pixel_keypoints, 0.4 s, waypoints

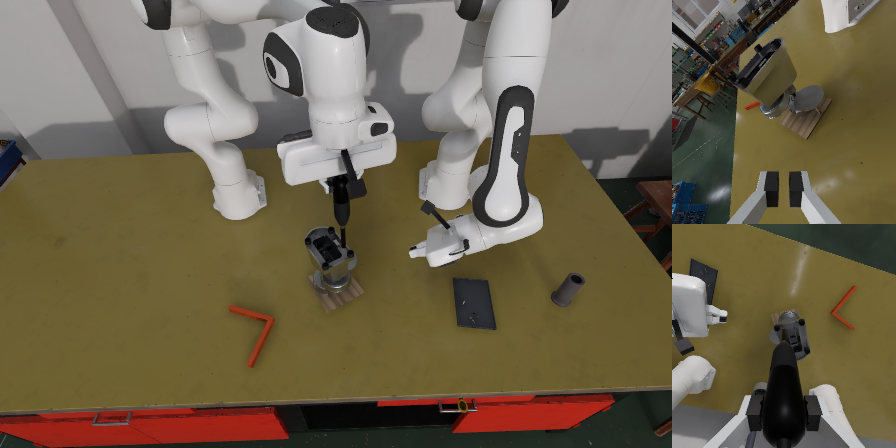R 8 -76 673, 5 67 75, -96 24 -16, 33. L 193 67 882, -88 33 34, 26 -25 93, 8. Camera 884, -4 -67 -74

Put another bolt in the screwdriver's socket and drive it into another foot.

R476380503487458497477462505 L632515489589546507584546503
